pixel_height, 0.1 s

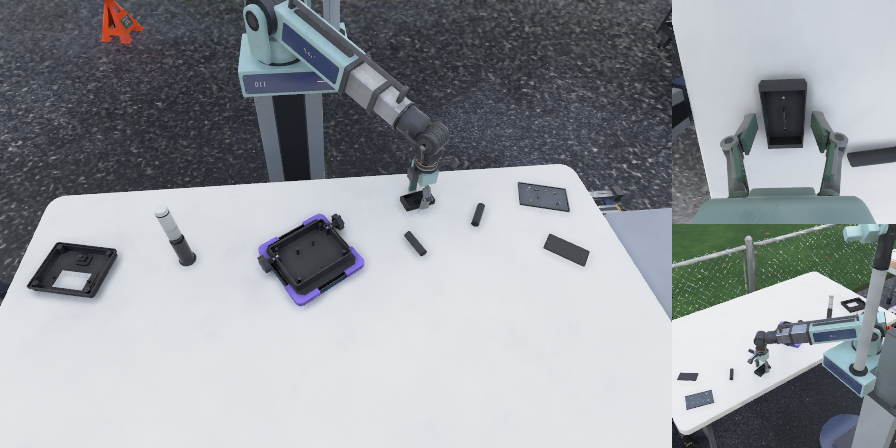R 254 925 817, 0 100 0, 34 0 -94, 68. Base. Camera 949, 0 79 61, 100 0 0

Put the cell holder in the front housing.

R417197019500500500500
